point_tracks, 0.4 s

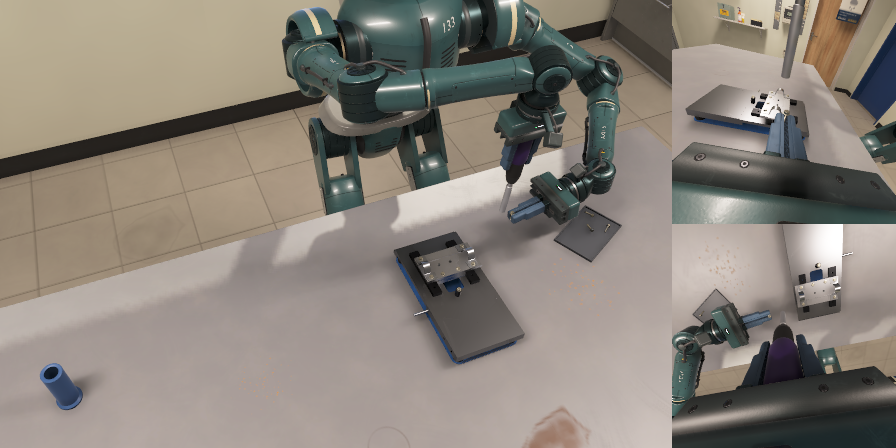R 340 -122 1148, -2 61 79, -93 27 -23, 34. L 384 -18 1302, -91 41 -11, -38 -67 64, 3. Base. Camera 1091, 0 -66 -75
0: (533.0, 110.4, 1.053)
1: (527.7, 155.0, 1.154)
2: (502.8, 162.2, 1.141)
10: (562.6, 192.0, 1.315)
11: (511.2, 211.1, 1.309)
12: (517.2, 218.1, 1.294)
base: (0.000, 0.000, 0.000)

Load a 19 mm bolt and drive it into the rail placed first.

0: (531.9, 113.3, 1.061)
1: (519.0, 159.5, 1.159)
2: (510.0, 162.1, 1.154)
10: (547.7, 198.8, 1.312)
11: (496.8, 215.0, 1.296)
12: (502.0, 221.5, 1.284)
